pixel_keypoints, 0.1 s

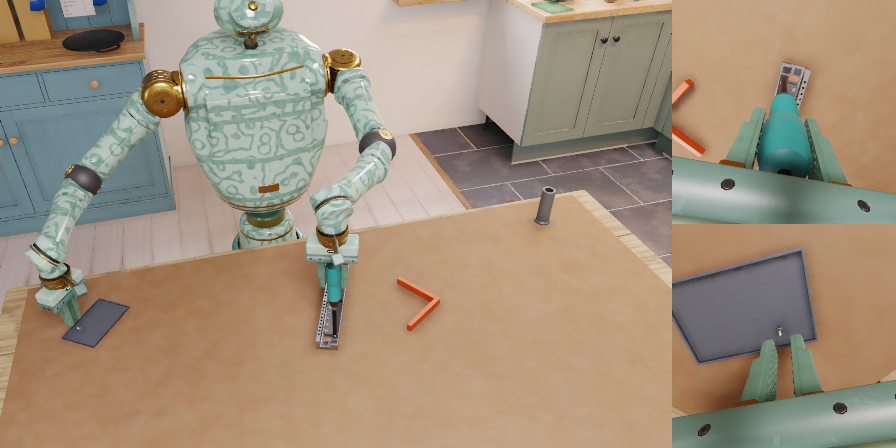R -655 233 1487, 1 80 60, -33 57 -75, 15. L -5 130 1355, 2 80 59, -100 -4 9, 37. Base. Camera 1108, -1 -80 -60

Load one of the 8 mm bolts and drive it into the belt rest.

R224585500 L496523501486584500507585501
